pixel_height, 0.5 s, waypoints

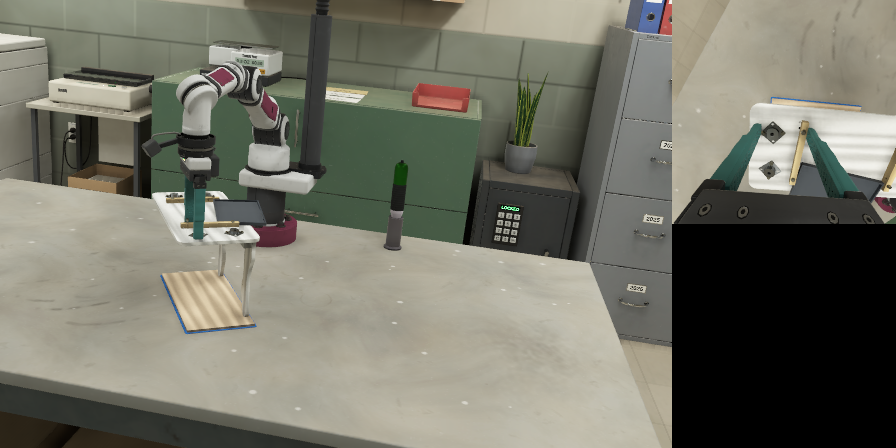R -225 464 1300, 0 100 1, -39 -1 92, 65. Camera 669, 3 32 95, 100 -9 0

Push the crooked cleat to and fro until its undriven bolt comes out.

R192225204500498500490
